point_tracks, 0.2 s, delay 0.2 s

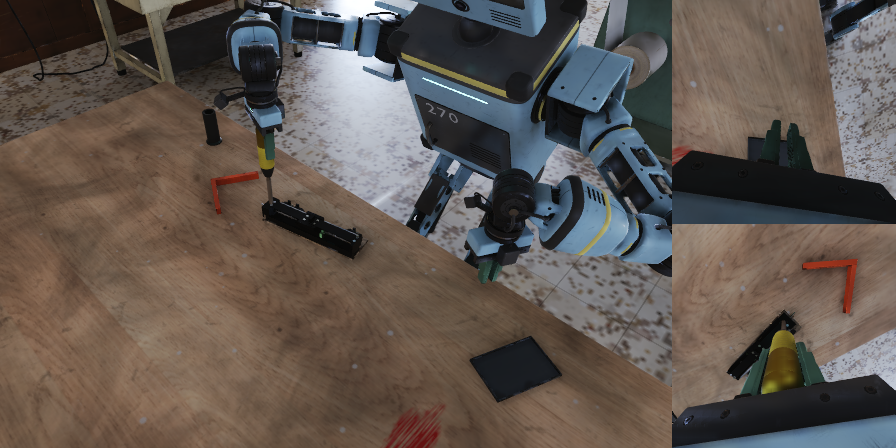R -159 -172 1148, -1 73 69, -43 -62 65, 35. L 303 102 1000, 0 73 69, 96 -18 20, 11. Base. Camera 879, 1 -73 -68
0: (260.8, 101.2, 1.066)
1: (269.9, 154.4, 1.131)
2: (261.6, 141.9, 1.166)
10: (500.6, 231.2, 0.918)
11: (493.7, 272.6, 1.003)
12: (479.8, 275.8, 0.997)
base: (0.000, 0.000, 0.000)

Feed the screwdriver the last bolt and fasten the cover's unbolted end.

0: (260.8, 100.6, 1.067)
1: (269.0, 152.7, 1.134)
2: (262.2, 142.4, 1.164)
10: (500.6, 231.2, 0.918)
11: (493.8, 272.7, 1.003)
12: (479.9, 275.9, 0.997)
